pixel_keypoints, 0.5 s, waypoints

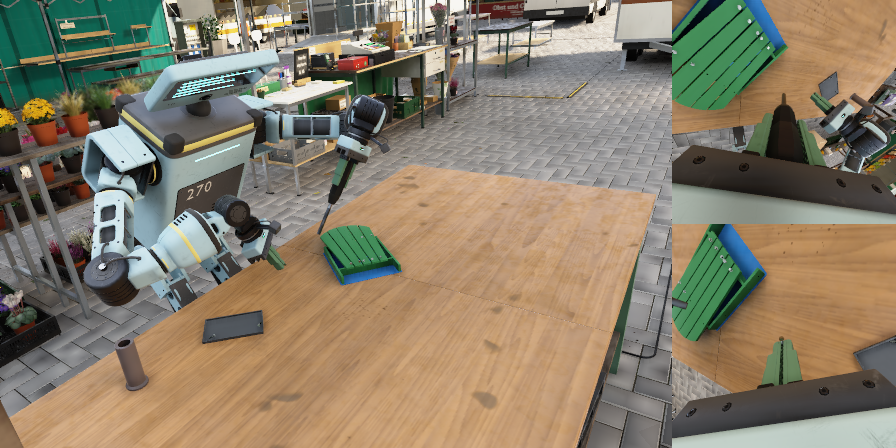R -153 108 1316, 49 67 56, -11 68 -72, 2. L 12 -118 1374, -38 92 14, -51 -8 -86, 32. Base. Camera 1484, -9 -91 -41

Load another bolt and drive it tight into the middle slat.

R429504533459533532461537536 L519375500501435510505436490 B500500500
